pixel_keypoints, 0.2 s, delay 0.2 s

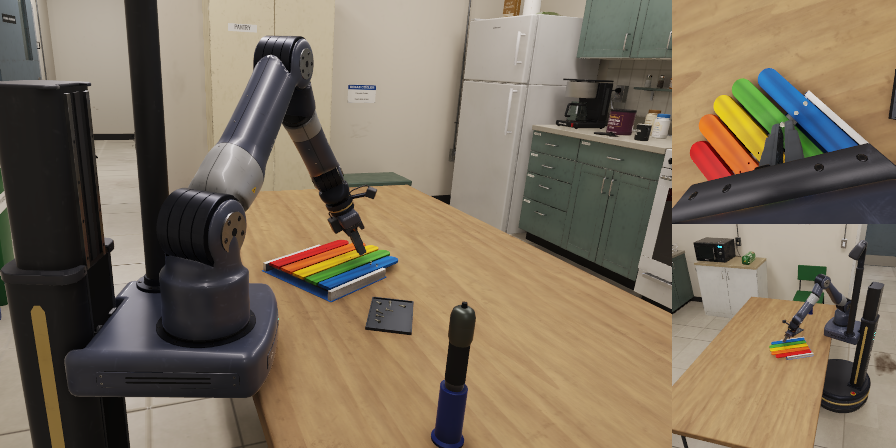R 64 65 1319, 39 83 41, 29 31 -91, 6. Base. Camera 522, 4 -95 -30

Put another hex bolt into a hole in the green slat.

R506482501522538499524541504 B500500500
